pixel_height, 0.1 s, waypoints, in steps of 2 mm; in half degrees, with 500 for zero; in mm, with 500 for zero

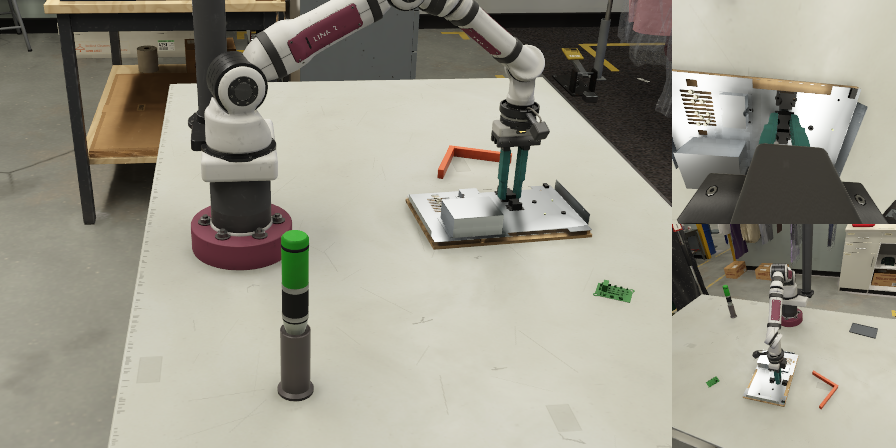R 335 704 1478, 0 100 0, 98 0 18, 17. Camera 1496, 1 47 89, 100 -2 0

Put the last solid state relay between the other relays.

R508192395499500500493
